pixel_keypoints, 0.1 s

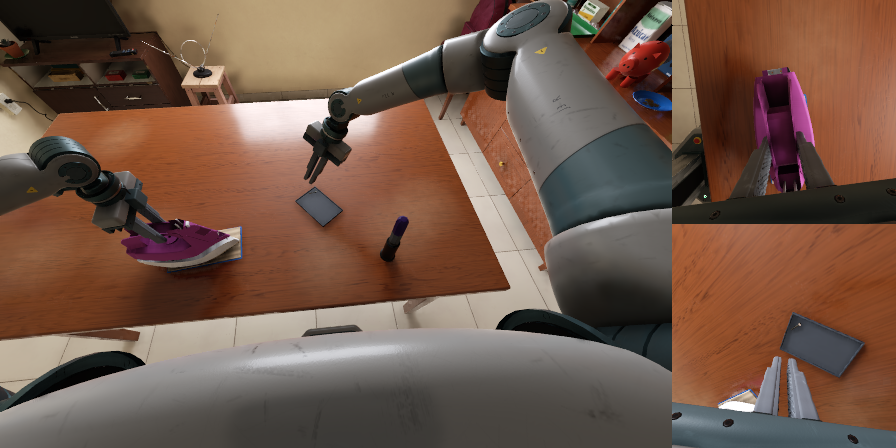R -83 -149 771, -42 53 74, 77 64 -3, 10. L -468 20 642, 0 49 87, -21 -85 48, 36. Base. Camera 709, 0 -50 -86

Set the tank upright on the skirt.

R489395548473430548477440538 L292473498326505486325515512 B500500500
